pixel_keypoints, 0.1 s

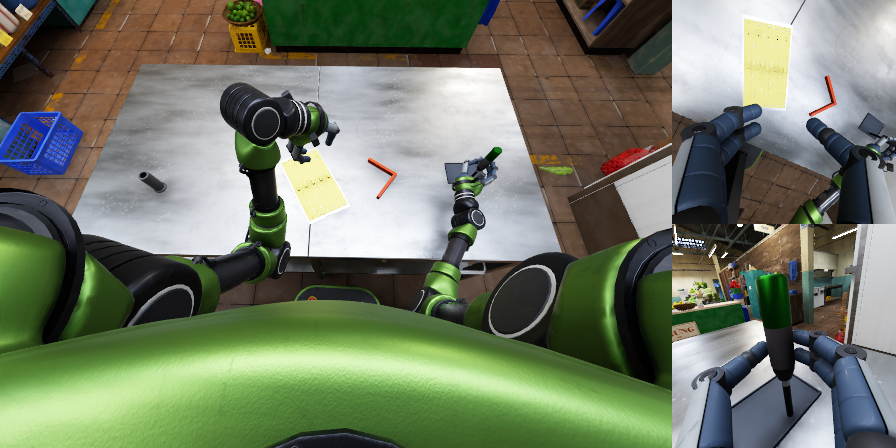R 524 -209 823, 68 -70 23, 73 64 -23, 23, tips 0 -24 145, 12 16 146, -12 17 146. L -49 -190 588, 9 7 99, 88 -47 -5, 49, tips 0 34 146, 12 -32 146, -12 -33 147. Base. Camera 1577, 0 -36 -93

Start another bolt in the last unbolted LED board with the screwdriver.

R626446498639407499646412505t500521492i500482492m500483493 L469351500491376500469394500t500499499i500500500m500500500 B500500500
